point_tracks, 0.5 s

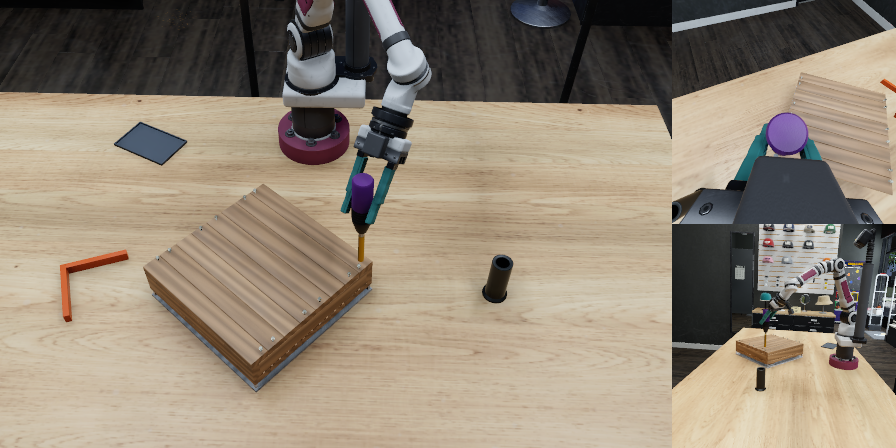R 39 -21 1130, -32 92 23, -85 -39 36, 36. Camera 1080, -1 -67 -74
0: (382.3, 142.3, 1.102)
1: (372.8, 216.8, 1.119)
2: (343.7, 204.0, 1.140)

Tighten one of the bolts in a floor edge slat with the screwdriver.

0: (380.3, 146.4, 1.109)
1: (361.1, 216.2, 1.133)
2: (350.5, 211.4, 1.140)
